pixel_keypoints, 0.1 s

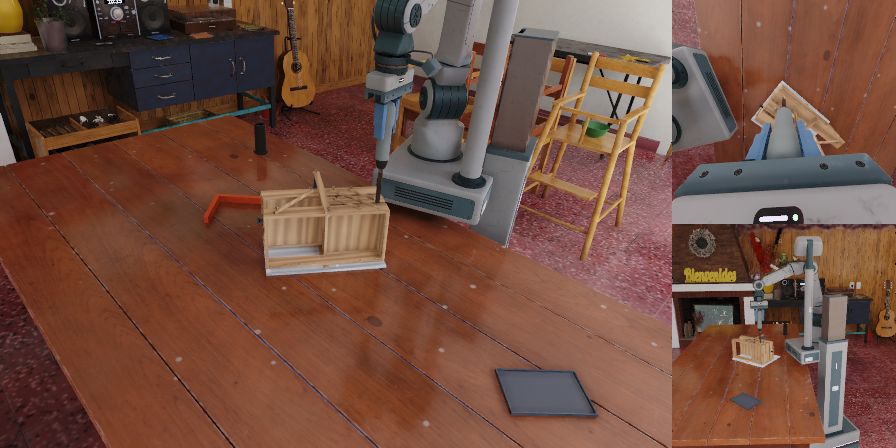R 101 -194 989, -5 85 52, -58 40 -71, 35. Base. Camera 679, 4 -85 -52

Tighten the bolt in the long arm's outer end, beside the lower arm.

R554273502550358490545363515 B500500500
